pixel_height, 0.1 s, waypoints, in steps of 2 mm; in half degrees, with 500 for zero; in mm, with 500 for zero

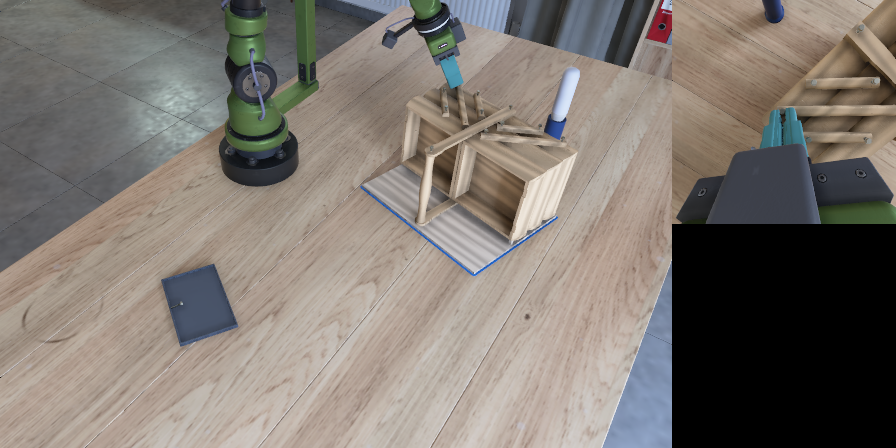R 240 580 1029, 44 90 5, 9 1 -100, 6. Camera 1533, 0 69 72, 100 -1 0

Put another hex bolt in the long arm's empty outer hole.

R453079475500500500494
